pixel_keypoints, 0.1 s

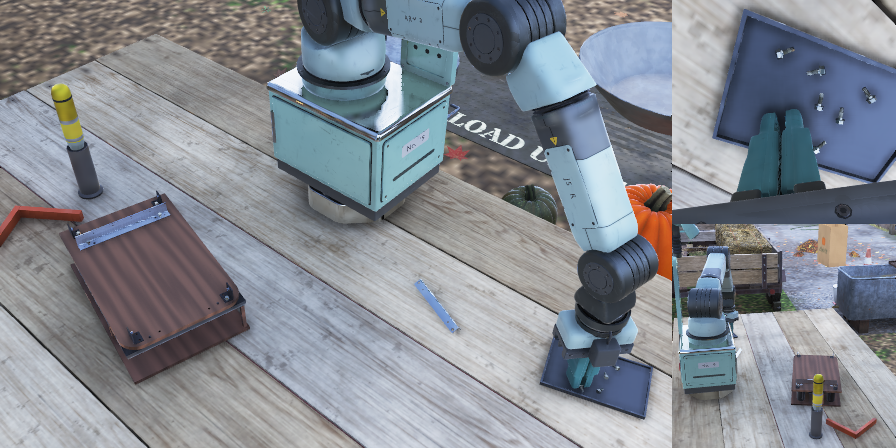R 357 222 1040, 1 75 66, 99 -8 7, 6. Camera 871, -1 -75 -66

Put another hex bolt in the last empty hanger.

R758638495733721496746718496
